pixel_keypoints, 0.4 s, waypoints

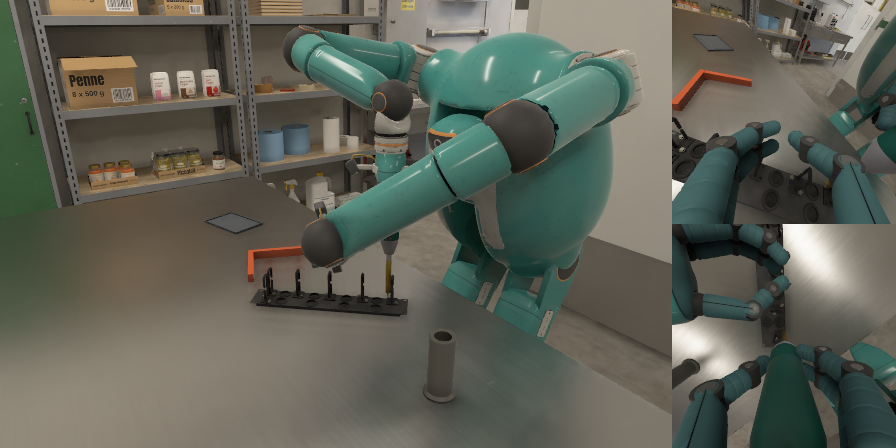R 101 7 925, 1 94 33, 15 -33 93, 26, tips 0 -22 145, 12 20 146, -12 22 146. L 3 56 951, 8 12 99, 97 -24 -5, 8, tips 0 13 146, 12 -12 147, -12 -13 147. Base. Camera 1259, -2 -93 -36

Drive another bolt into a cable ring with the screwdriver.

R553411498552507505552499491t500527489i500479491m500476490 L495535500510539500493545500t500500500i500500500m500500500 B500500500
